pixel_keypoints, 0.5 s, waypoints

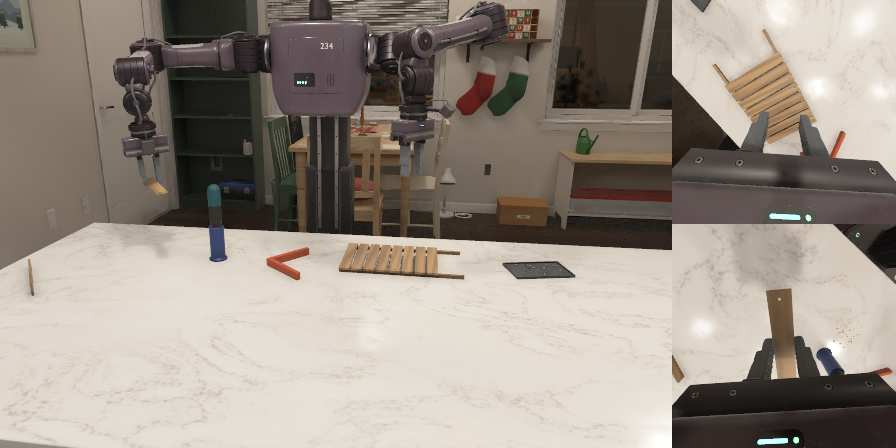R -500 -119 1428, 6 94 33, 87 -21 44, 26. L 179 -128 1253, 0 96 29, -70 21 -68, 38. Base. Camera 1273, 0 -95 -30

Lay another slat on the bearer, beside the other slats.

R336342468340412471350406478 L576342500 B500500500
